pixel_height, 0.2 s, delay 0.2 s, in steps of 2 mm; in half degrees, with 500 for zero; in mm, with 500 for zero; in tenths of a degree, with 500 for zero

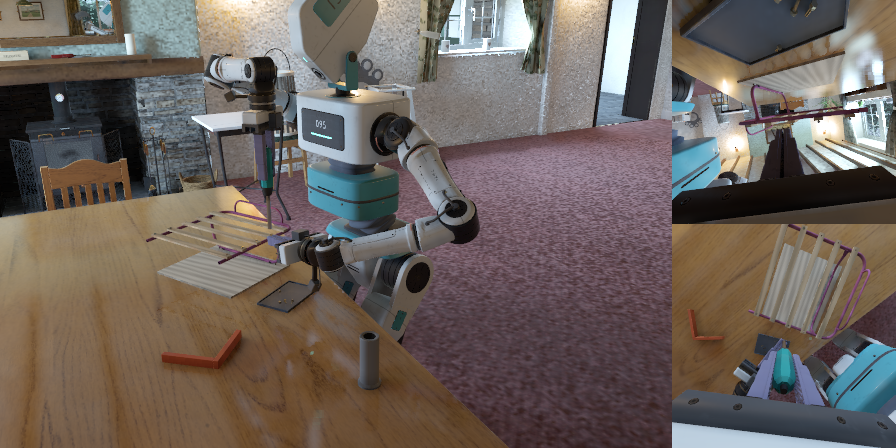R -185 399 1457, 0 100 0, 39 0 92, 28. L -176 579 1447, -59 16 79, -80 0 -60, 2. Base. Camera 1477, -1 35 94, 100 2 0

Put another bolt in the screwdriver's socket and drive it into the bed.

R267177534500500500472 L273239449500500500498 B500500500
